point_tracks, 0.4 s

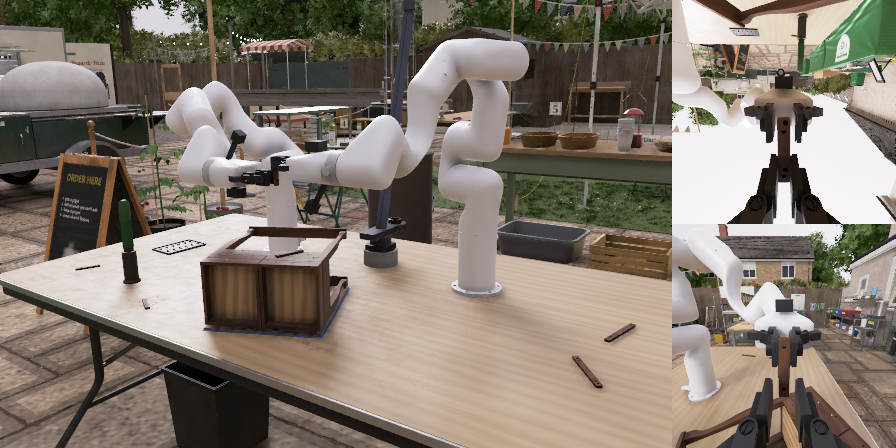R -164 -108 1442, 80 13 -59, -60 20 -77, 22. L -121 -137 1400, -80 -12 59, -60 21 -77, 11. Camera 544, -3 -97 -23
0: (228.7, 172.7, 1.512)
1: (270.7, 175.5, 1.458)
2: (258.2, 178.1, 1.425)
10: (323.3, 165.9, 1.329)
11: (277.0, 163.5, 1.388)
12: (286.1, 161.7, 1.412)

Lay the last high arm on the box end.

0: (231.8, 173.1, 1.507)
1: (274.0, 176.0, 1.452)
2: (261.5, 178.5, 1.420)
10: (323.5, 165.8, 1.329)
11: (278.8, 163.0, 1.392)
12: (284.6, 161.9, 1.408)
